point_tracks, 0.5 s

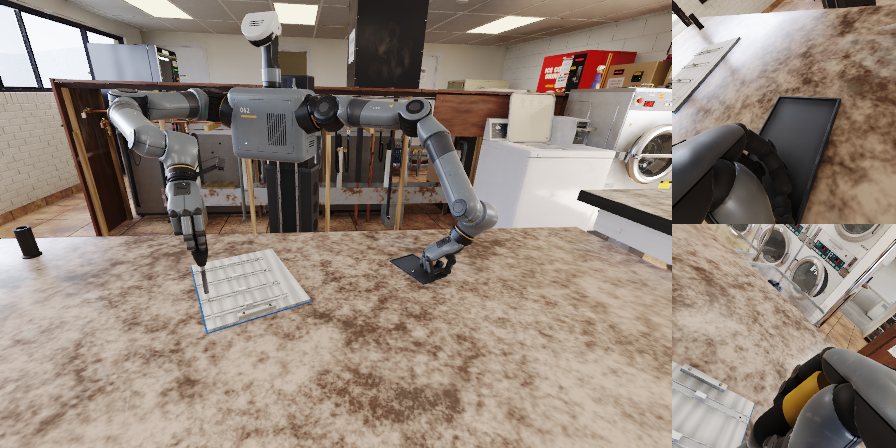R -315 37 707, 1 93 36, 33 33 -88, 27, tips 17 27 123, 26 71 124, 6 70 124, -14 42 56. L 300 149 919, 14 89 43, 98 -7 -18, 0, tips 17 -37 107, 25 -54 108, 6 -44 69, -13 -41 61. Base. Camera 1245, 2 -92 -38
0: (187.6, 188.0, 0.665)
1: (197.6, 235.4, 0.728)
2: (196.4, 243.2, 0.687)
3: (0.017, 0.027, 0.123)
4: (0.026, 0.071, 0.124)
5: (0.006, 0.070, 0.124)
6: (-0.014, 0.042, 0.056)
10: (436.0, 237.9, 0.868)
11: (439.5, 273.1, 0.918)
12: (432.5, 273.4, 0.921)
13: (0.017, -0.037, 0.107)
14: (0.025, -0.054, 0.108)
15: (0.006, -0.044, 0.069)
16: (-0.013, -0.041, 0.061)
base: (0.000, 0.000, 0.000)

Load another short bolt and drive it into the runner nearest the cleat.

0: (187.8, 187.3, 0.664)
1: (197.5, 236.1, 0.721)
2: (196.7, 241.3, 0.693)
3: (0.022, 0.061, 0.109)
4: (0.026, 0.054, 0.120)
5: (0.005, 0.054, 0.118)
6: (-0.013, 0.042, 0.056)
10: (428.9, 232.9, 0.878)
11: (432.6, 268.1, 0.927)
12: (425.6, 268.4, 0.931)
13: (0.017, -0.038, 0.107)
